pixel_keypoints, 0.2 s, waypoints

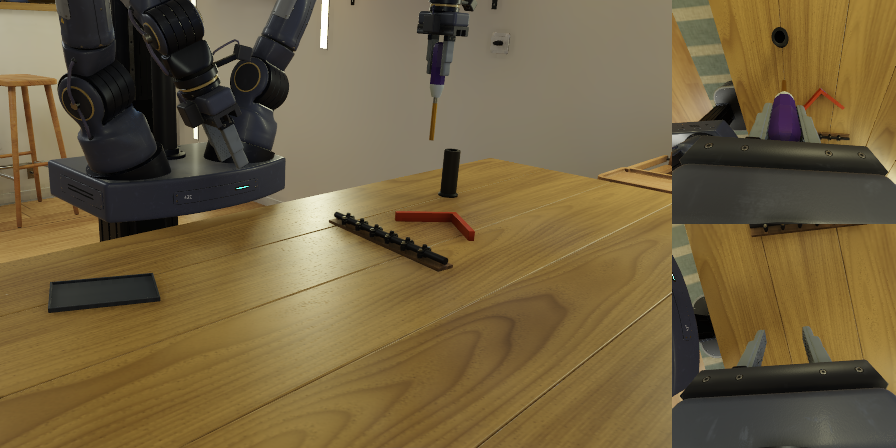R -173 -113 1070, 30 80 52, 60 27 -76, 50. L 226 -342 1429, -6 95 29, 60 27 -76, 31. Base. Camera 397, 5 -95 -30

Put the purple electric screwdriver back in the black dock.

R348270475361371472381383470 L617187525615270533608269517 B500500500
